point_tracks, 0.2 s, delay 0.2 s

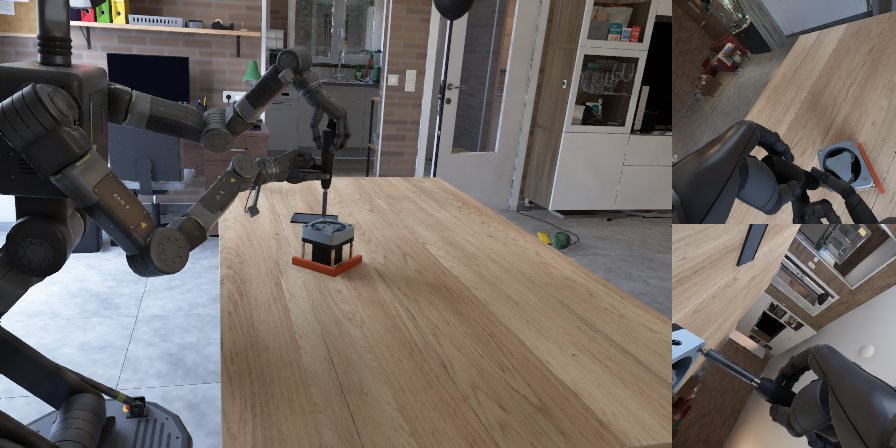R -30 -127 1412, 100 8 0, 3 -34 94, 23, tips 14 27 124, 23 64 125, 7 65 124, -10 43 56, -22 42 51. L -20 -197 1381, -7 94 34, -95 -16 26, 24, tips 15 -25 124, 24 -62 125, 7 -67 125, -10 -44 56, -22 -42 51. Base. Camera 536, 5 -95 -31
0: (277.1, 169.9, 1.412)
1: (323.1, 175.7, 1.392)
2: (323.9, 171.5, 1.432)
3: (0.014, 0.027, 0.124)
4: (0.023, 0.064, 0.125)
5: (0.007, 0.065, 0.124)
6: (-0.010, 0.043, 0.056)
7: (-0.022, 0.042, 0.051)
10: (330.0, 96.3, 1.340)
11: (318.7, 143.6, 1.387)
12: (335.4, 145.8, 1.375)
13: (0.015, -0.025, 0.124)
14: (0.024, -0.062, 0.125)
15: (0.007, -0.067, 0.125)
16: (-0.010, -0.044, 0.056)
17: (-0.022, -0.042, 0.051)
base: (0.000, 0.000, 0.000)

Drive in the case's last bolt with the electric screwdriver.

0: (277.4, 171.4, 1.413)
1: (323.4, 176.9, 1.399)
2: (324.0, 174.1, 1.425)
3: (0.021, 0.061, 0.110)
4: (0.021, 0.048, 0.120)
5: (0.005, 0.046, 0.115)
7: (-0.021, 0.041, 0.052)
10: (330.2, 98.2, 1.342)
11: (321.5, 145.7, 1.387)
12: (332.5, 147.2, 1.379)
13: (0.018, -0.059, 0.111)
14: (0.021, -0.048, 0.120)
15: (0.006, -0.049, 0.117)
17: (-0.021, -0.041, 0.052)
